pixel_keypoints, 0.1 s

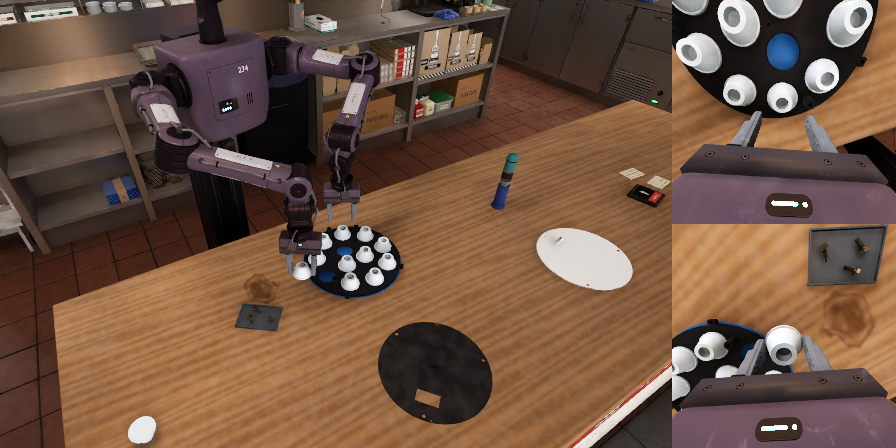R -96 130 1180, -1 83 56, -100 -4 4, 54. L 17 -23 1359, 0 77 63, -100 0 0, 63. Base. Camera 928, 0 -77 -64

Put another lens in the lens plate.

R481506516492559515469558513 L505442500 B500500500
